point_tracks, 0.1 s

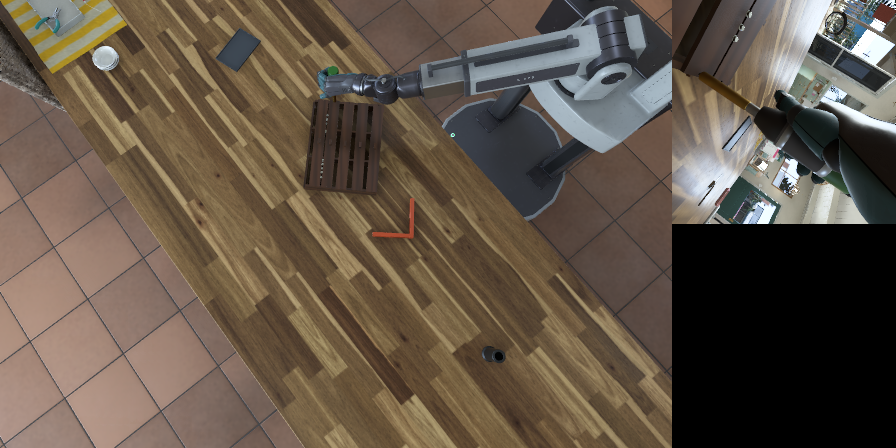R -34 -485 1400, -46 -77 44, -85 53 3, 0, tips 65 97 78, 21 45 88, 5 36 83, -11 35 78, -28 42 74. Base. Camera 1434, -2 -21 -98
0: (342.0, 94.4, 1.348)
1: (326.9, 68.2, 1.400)
2: (321.6, 71.6, 1.400)
3: (0.065, 0.097, 0.078)
4: (0.021, 0.045, 0.088)
5: (0.005, 0.036, 0.083)
6: (-0.011, 0.035, 0.078)
7: (-0.028, 0.042, 0.074)
base: (0.000, 0.000, 0.000)

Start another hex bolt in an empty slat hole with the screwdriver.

0: (341.9, 94.5, 1.348)
1: (326.8, 68.2, 1.400)
2: (321.5, 71.6, 1.400)
3: (0.065, 0.095, 0.079)
4: (0.022, 0.044, 0.083)
5: (0.005, 0.034, 0.076)
6: (-0.012, 0.035, 0.073)
7: (-0.028, 0.042, 0.073)
